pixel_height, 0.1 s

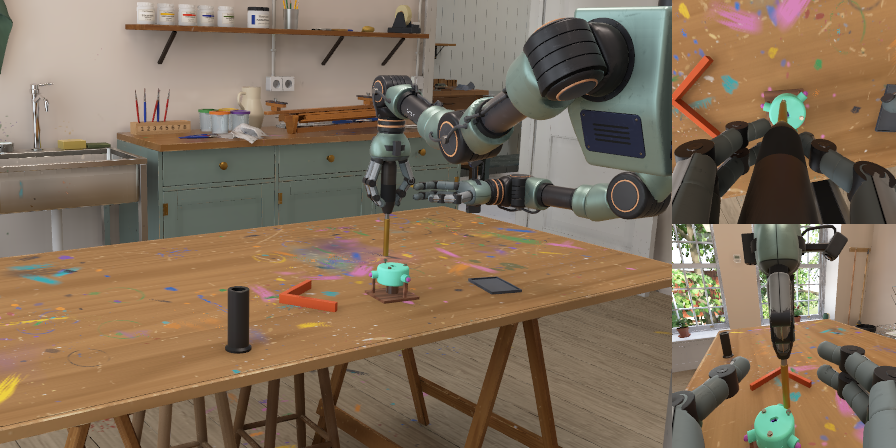R 213 334 1887, -95 1 -32, -32 -1 95, 59, tips 0 -39 146, 12 37 147, -12 37 147. L 124 340 1855, 0 100 1, 95 -1 33, 22, tips 0 19 145, 12 -20 147, -12 -19 146. Base. Camera 553, 1 21 98, 100 -3 0

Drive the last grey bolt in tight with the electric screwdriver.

R426194219500500500501t500500500i500500500m500500500 L387198213500500500485t500488496i500509497m500508497
